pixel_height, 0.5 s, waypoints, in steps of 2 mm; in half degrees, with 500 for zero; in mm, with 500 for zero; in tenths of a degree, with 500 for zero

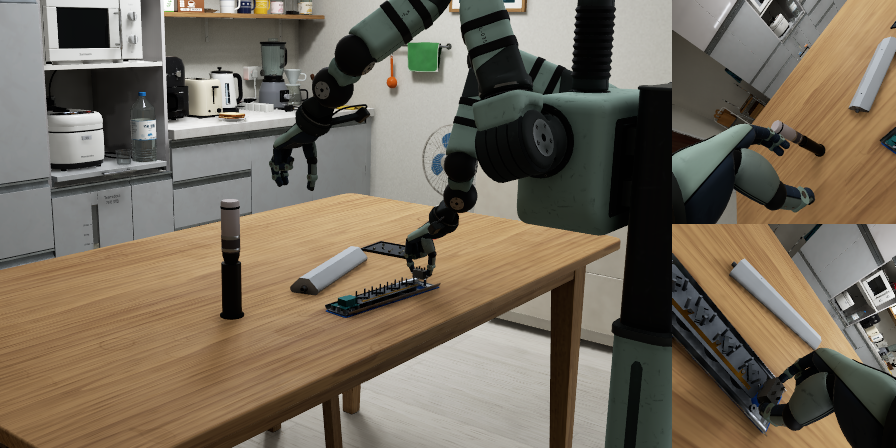R 191 522 1820, 3 100 2, -71 1 71, 21, tips 13 16 104, 12 62 105, 5 38 52, -8 36 47. L -69 278 1536, 1 100 0, 76 0 -64, 55, tips 13 -6 104, 20 -73 105, 6 -73 105, -9 -34 55. Base. Camera 1326, 0 23 97, 100 -1 0

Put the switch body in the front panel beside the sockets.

R419269401500500500485t500511498i501489498m500499501r500500500 L295181524500500500499t500500500i500500500m500500500r500500500 B500500500
